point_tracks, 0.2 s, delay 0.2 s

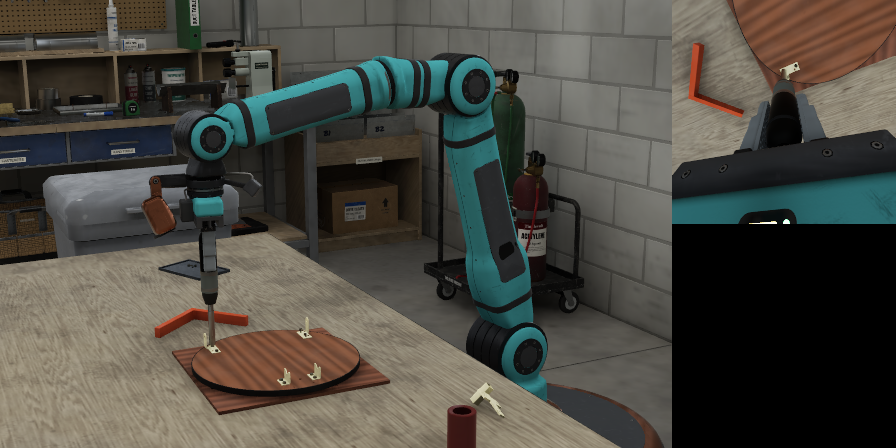R -226 66 1761, 1 97 23, 24 22 -94, 31. Camera 644, -2 -97 -23
0: (204.5, 194.0, 1.734)
1: (205.7, 256.8, 1.785)
2: (209.1, 264.1, 1.737)

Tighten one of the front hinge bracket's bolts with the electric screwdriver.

0: (224.0, 174.5, 1.740)
1: (225.5, 239.6, 1.777)
2: (227.1, 242.3, 1.758)
